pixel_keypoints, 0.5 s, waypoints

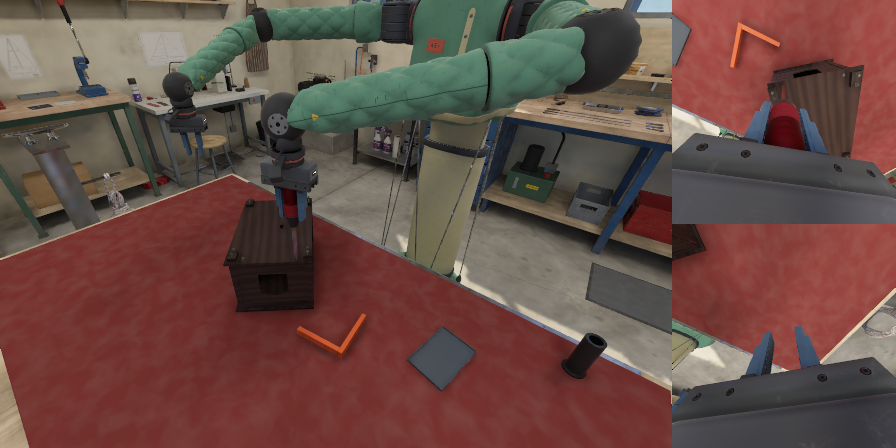R -495 -256 1068, -1 83 56, -100 4 -7, 30. L -97 -25 681, -1 83 56, -94 -20 28, 37. Base. Camera 1434, 1 -83 -56

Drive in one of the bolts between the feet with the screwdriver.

R350338500367390500352391500 L453406501453480493461483508 B500500500
